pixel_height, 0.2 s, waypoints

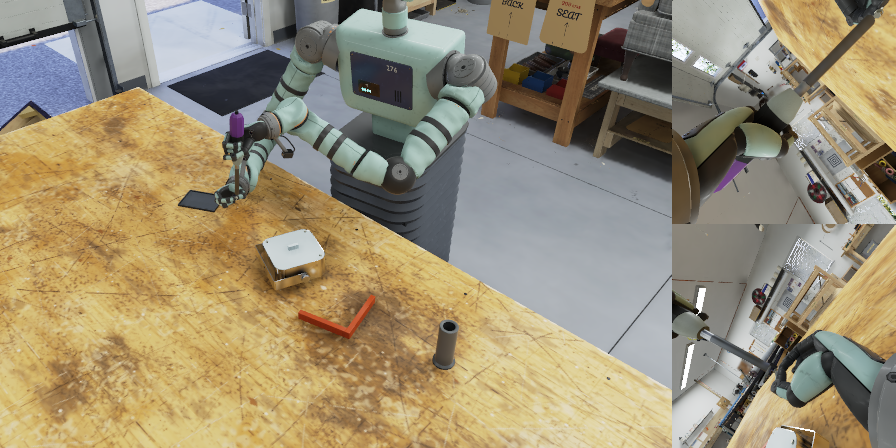R -248 878 1235, 54 -27 -80, -83 0 -56, 0, tips 15 33 90, 16 43 92, 6 36 59. L -242 717 1182, -26 10 -96, 96 6 -26, 0, tips 30 -55 86, 17 -30 59, 5 -29 59. Base. Camera 1026, 0 61 79, 100 0 0

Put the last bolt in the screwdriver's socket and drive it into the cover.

R235199148t500501500i500500499m500500500 L230155308501499503500t498494496i502491484m500491489 B500500500
